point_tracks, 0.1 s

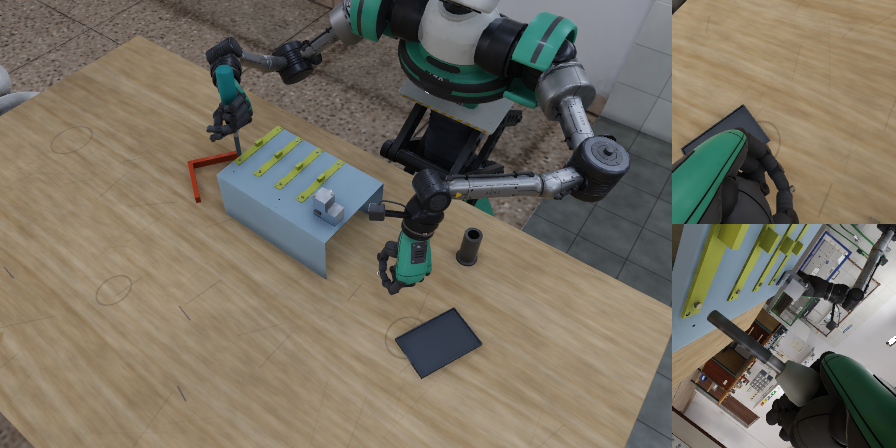R -244 -180 1106, -45 75 -49, 89 42 -19, 0, tips 15 53 119, 23 43 123, 5 35 117, -9 39 71, -22 37 69. L 90 98 1070, -42 27 87, -22 -96 19, 0, tips 18 -38 106, 19 -51 108, 7 -44 67, -10 -41 60, -21 -41 54. Base. Camera 1013, -1 -62 -78
0: (246.1, 96.5, 1.164)
1: (210.3, 132.1, 1.108)
2: (218.6, 135.9, 1.104)
3: (0.015, 0.053, 0.119)
4: (0.023, 0.043, 0.123)
5: (0.005, 0.035, 0.117)
6: (-0.009, 0.039, 0.071)
7: (-0.022, 0.037, 0.069)
10: (414.3, 260.0, 0.966)
11: (379.6, 267.9, 1.071)
12: (382.0, 277.8, 1.068)
13: (0.018, -0.038, 0.106)
14: (0.019, -0.051, 0.108)
15: (0.007, -0.044, 0.067)
16: (-0.010, -0.041, 0.060)
17: (-0.021, -0.041, 0.054)
base: (0.000, 0.000, 0.000)

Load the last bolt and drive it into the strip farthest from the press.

0: (245.9, 95.6, 1.163)
1: (210.2, 131.5, 1.107)
2: (218.5, 135.3, 1.103)
3: (0.027, 0.074, 0.106)
4: (0.015, 0.023, 0.110)
5: (0.004, 0.032, 0.114)
6: (-0.010, 0.040, 0.066)
7: (-0.021, 0.039, 0.060)
10: (394.9, 253.3, 0.957)
11: (358.9, 253.6, 1.062)
12: (359.9, 264.0, 1.059)
13: (0.018, -0.041, 0.105)
14: (0.020, -0.049, 0.106)
